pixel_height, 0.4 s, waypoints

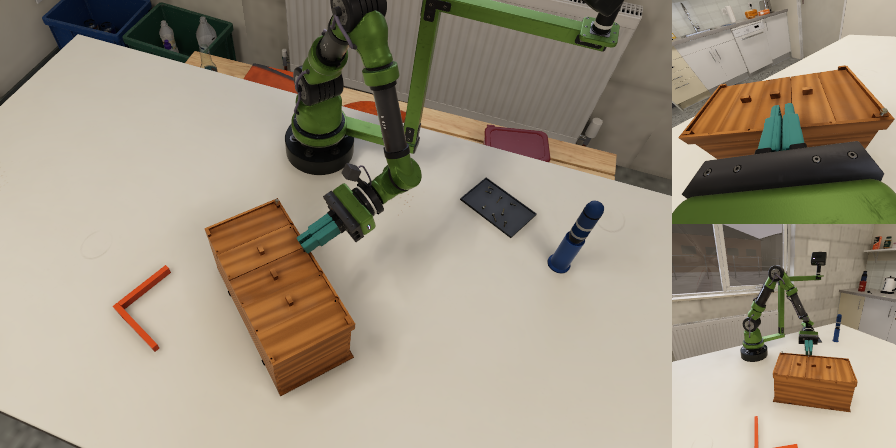R -46 842 554, -81 26 -52, -54 0 84, 6. Camera 1014, 1 82 58, 100 -1 0

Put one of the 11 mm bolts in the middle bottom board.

R307241172500500500494
